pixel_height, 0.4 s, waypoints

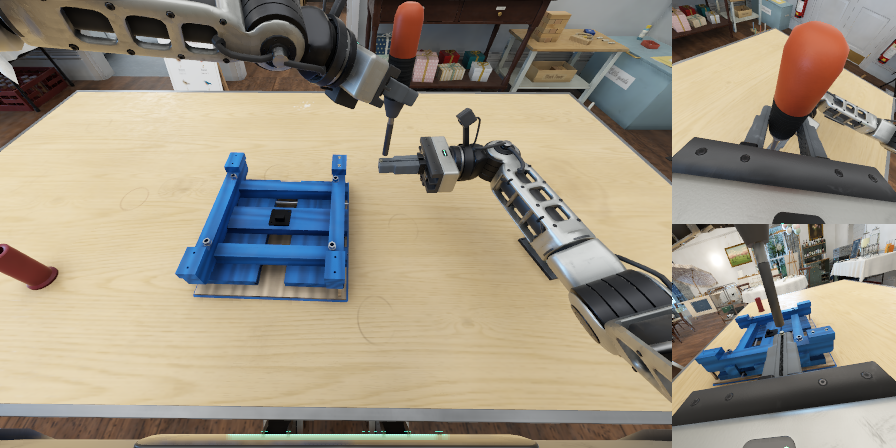R 94 326 397, -100 6 1, 1 0 100, 2. L 96 186 402, 76 50 42, 49 0 -87, 36. Base. Head 0 52. Camera 459, 0 79 61, 100 0 0

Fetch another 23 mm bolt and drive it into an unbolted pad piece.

R384164133500500500499 L393096263500500500490
